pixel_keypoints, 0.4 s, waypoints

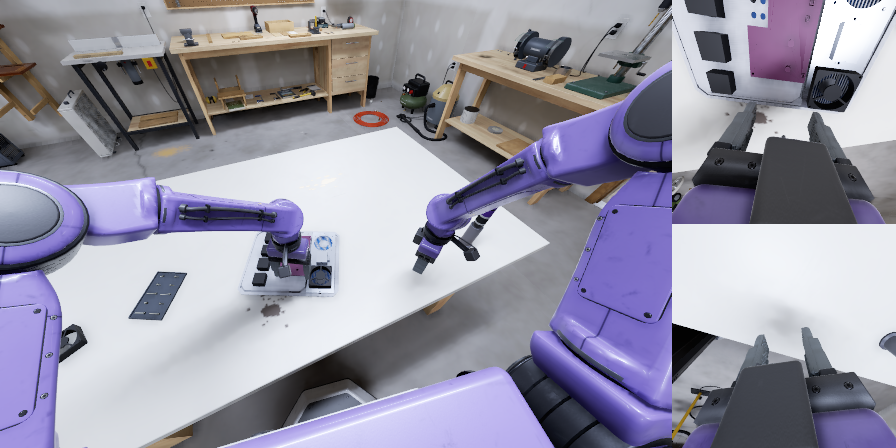R 252 110 655, 0 65 76, 57 -63 54, 49. L -123 135 633, -4 72 70, 99 9 -4, 75. Base. Camera 655, 0 -66 -75

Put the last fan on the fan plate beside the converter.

R598517500 L391543495414599461379584475
